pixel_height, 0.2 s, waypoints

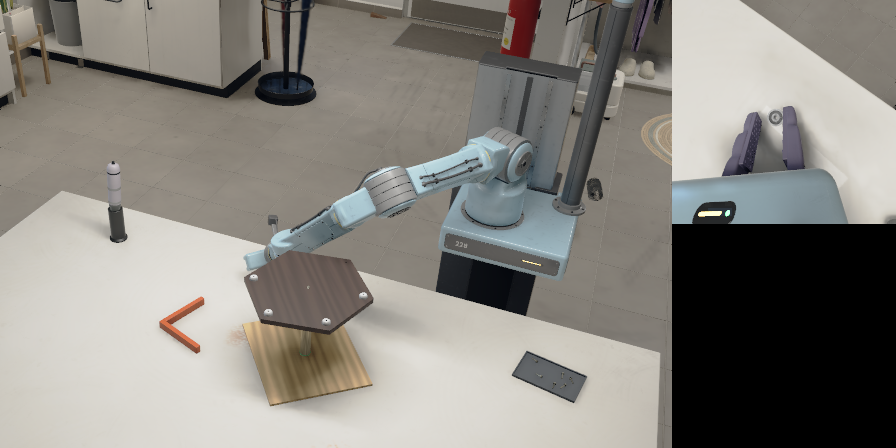R -118 1252 1685, -36 68 64, 87 0 49, 26. Base. Camera 1266, 3 56 83, 100 -6 0

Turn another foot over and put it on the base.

R265259015500501500488 B500501500
